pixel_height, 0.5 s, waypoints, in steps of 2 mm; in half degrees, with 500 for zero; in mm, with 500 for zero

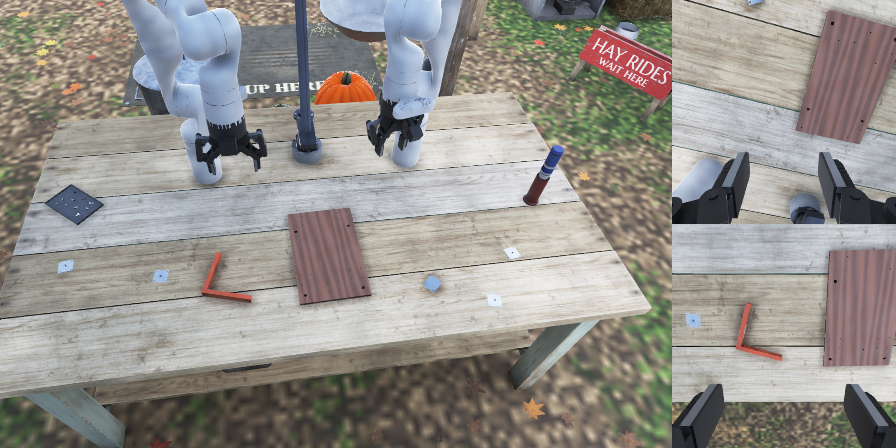R -199 723 735, 0 100 0, 99 0 15, 85. L 156 728 829, 0 100 1, -92 0 -39, 52. Camera 1844, 3 78 63, 100 -3 0

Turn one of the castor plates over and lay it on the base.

R234166561 L407184516499440500500
